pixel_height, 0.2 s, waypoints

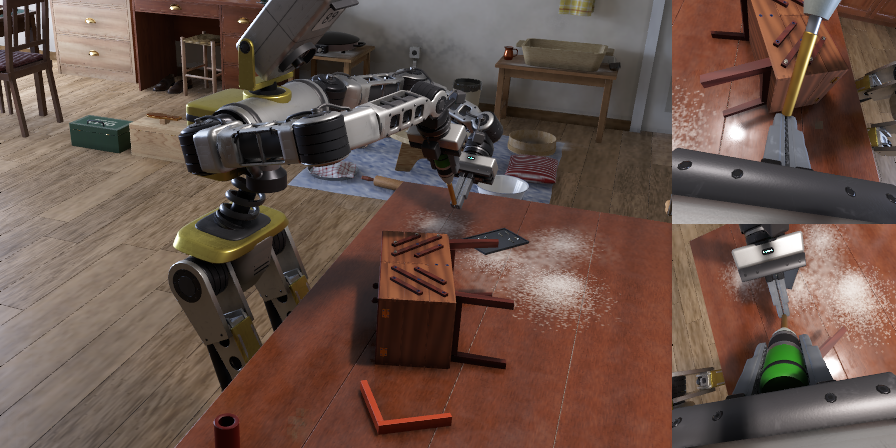R 246 576 1585, 29 82 50, 86 0 -51, 37. L 293 696 1666, -38 67 -64, -86 -1 50, 1. Base. Camera 885, 1 41 91, 100 -2 0

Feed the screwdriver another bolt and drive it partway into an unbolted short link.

R444164310501500500463 L456200193498500500499
